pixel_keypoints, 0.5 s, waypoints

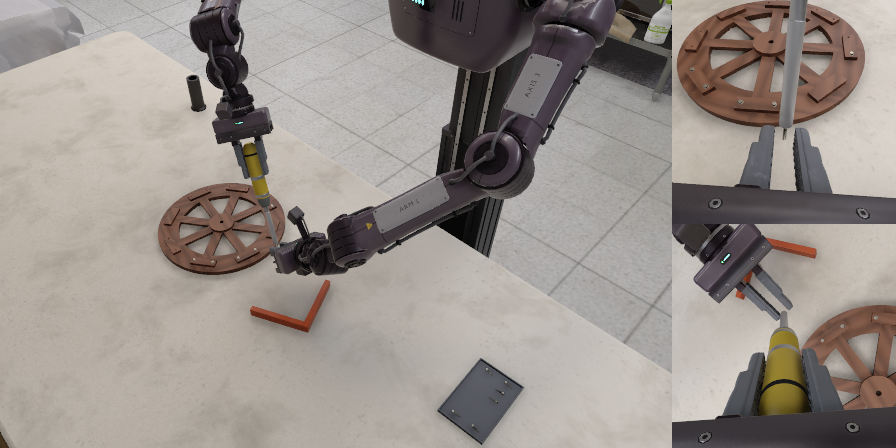R -168 -112 1170, 21 91 36, -98 19 10, 29. L -123 56 1226, -54 -3 84, 79 -37 49, 16. Base. Camera 1739, -1 -71 -70

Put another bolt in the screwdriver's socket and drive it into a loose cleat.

R403321503423403507413405505 L477547483456539484444546487 B500500500
